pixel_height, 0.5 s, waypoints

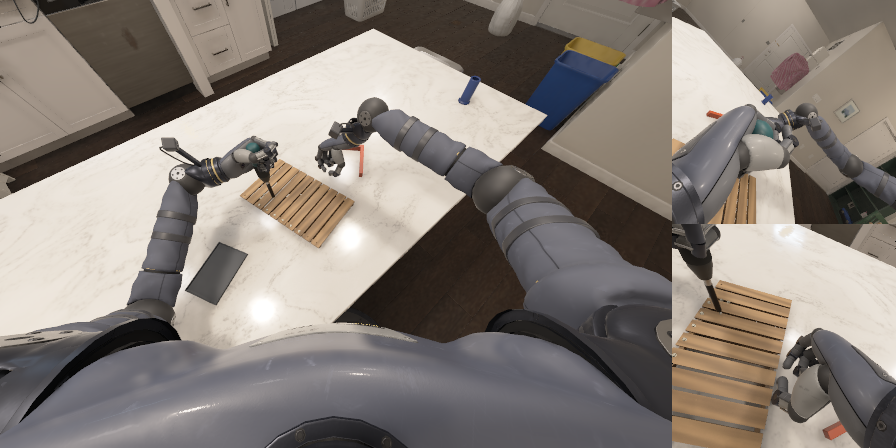R -25 533 450, -13 92 -38, -71 18 68, 4, tips 18 33 107, 18 61 108, 7 44 74, -10 41 66, -21 39 60. L -128 384 370, 95 -4 -32, -31 8 -95, 0, tips 36 -65 102, 20 -37 69, 6 -36 69, -9 -31 65, -22 -29 63. Base. Camera 598, 0 89 46, 100 0 0

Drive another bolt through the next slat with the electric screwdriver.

R327173065500500500499t500500500i501500500m500500500r500500500l500500500 L309187215500500500500t498495497i502492485m500491487r499489488l499489484 B500500500
